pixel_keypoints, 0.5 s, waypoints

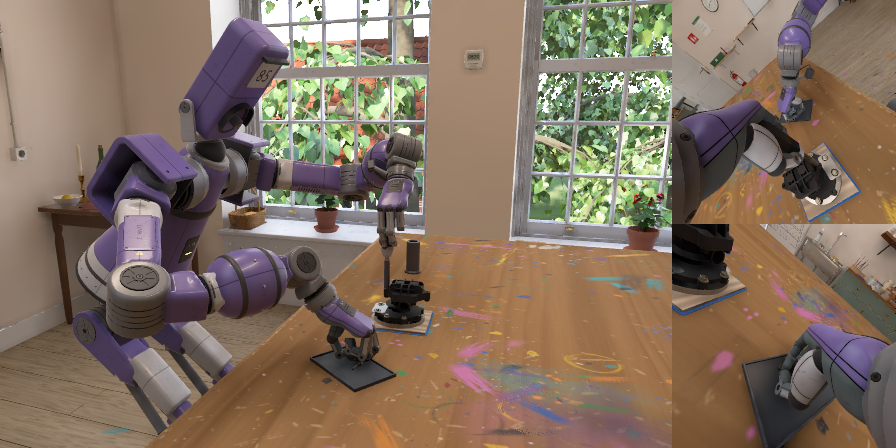R 37 271 1042, 2 97 23, 98 3 -20, 0, tips 18 39 105, 19 55 106, 6 44 68, -10 40 60. L 122 37 1201, 7 98 19, 34 -20 92, 18, tips 27 -29 123, 22 -68 125, 5 -56 122, -10 -43 56. Base. Camera 1256, -1 -97 -22

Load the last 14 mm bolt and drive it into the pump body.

R517621500t500505498i500496499m500501495r500502496 L551448501554524497551528506t487468487i498521492m501504498r500500500 B500500500
